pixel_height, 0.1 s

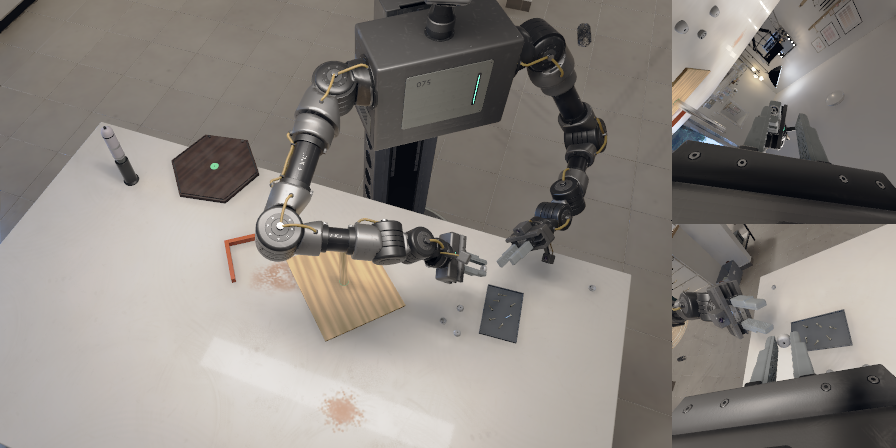R 316 1219 689, 82 57 4, -15 28 -95, 18. L 390 1235 718, -71 -11 -70, 45 -83 -33, 33. Base. Camera 1402, -2 83 56, 100 3 0

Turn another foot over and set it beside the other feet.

R472285153494496527497 L523259179492499481500 B500500500
